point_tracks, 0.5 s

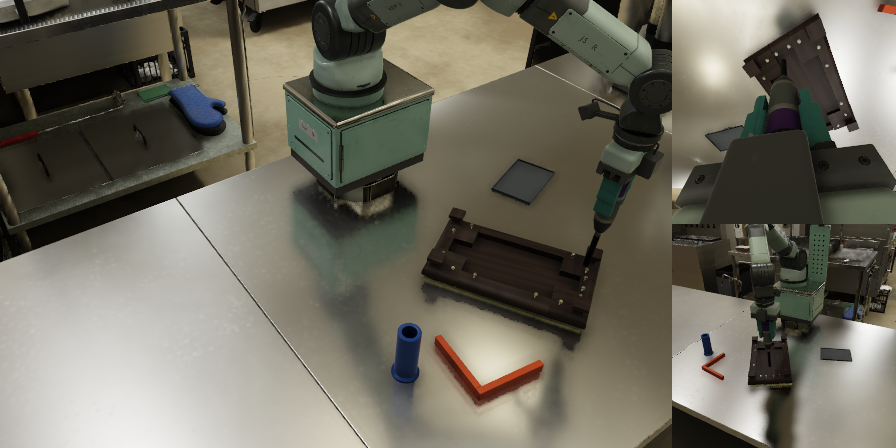R 457 -38 1038, 0 74 67, -71 48 -52, 33. Camera 882, 0 -76 -65
0: (632.2, 140.7, 0.957)
1: (616.5, 193.1, 1.052)
2: (601.4, 207.7, 1.024)

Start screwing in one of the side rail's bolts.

0: (637.5, 145.9, 0.974)
1: (617.1, 201.4, 1.060)
2: (611.6, 206.9, 1.050)
